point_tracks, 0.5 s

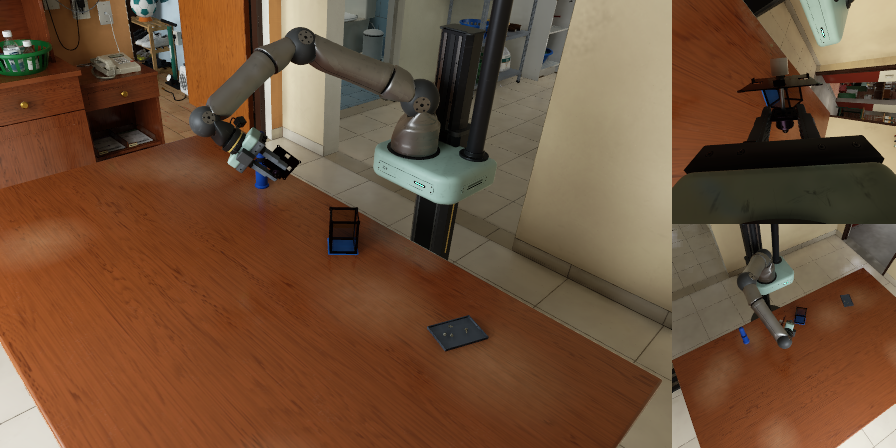R -154 -141 1432, 78 52 35, 62 -59 -51, 35. Base. Camera 848, 4 -85 -53
0: (238.7, 144.1, 1.390)
1: (271.1, 176.4, 1.446)
2: (282.9, 163.0, 1.418)
base: (0.000, 0.000, 0.000)

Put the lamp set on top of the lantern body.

0: (252.1, 146.7, 1.380)
1: (289.0, 175.6, 1.422)
2: (297.4, 160.9, 1.411)
